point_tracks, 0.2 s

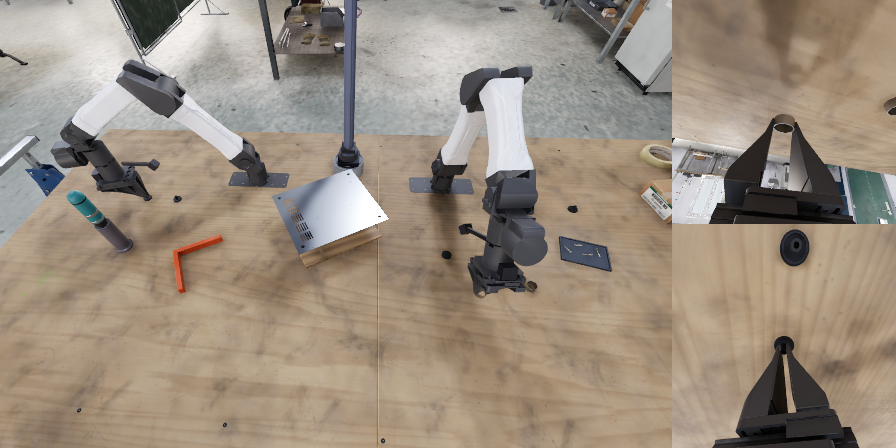R -614 -97 1001, 5 65 76, 21 74 -64, 7. L 335 150 715, 4 92 39, 100 -3 -2, 25. Camera 719, -4 -62 -78
0: (122.9, 163.5, 0.909)
1: (145.0, 190.1, 1.009)
2: (143.4, 195.9, 0.992)
10: (488.8, 241.3, 0.668)
11: (490.3, 287.7, 0.715)
12: (470.8, 288.3, 0.716)

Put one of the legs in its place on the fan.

0: (123.0, 163.4, 0.909)
1: (144.9, 190.6, 1.008)
2: (143.6, 195.4, 0.993)
10: (474.3, 236.1, 0.666)
11: (474.2, 283.6, 0.712)
12: (455.3, 282.7, 0.715)
